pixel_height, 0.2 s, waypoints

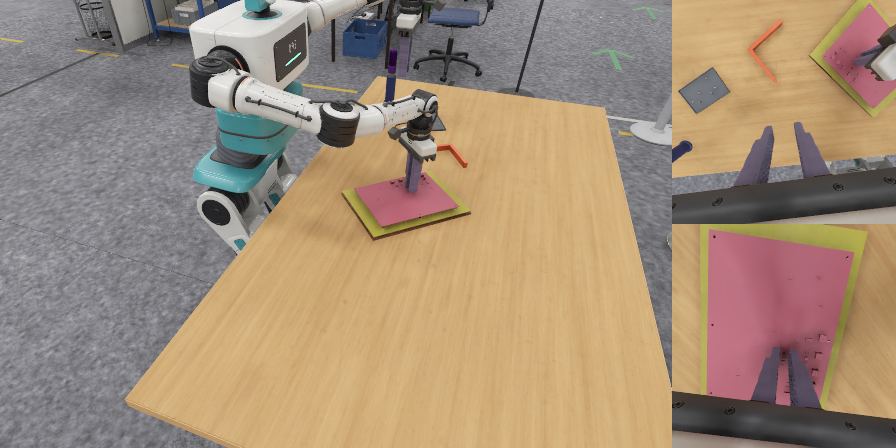R 225 739 1055, 0 100 0, -36 0 93, 14. L 210 494 1325, 0 100 0, -32 0 -95, 32. Base. Camera 783, 0 64 76, 100 0 0

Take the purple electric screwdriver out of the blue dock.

R410185044500500500507 L403069289 B500500500
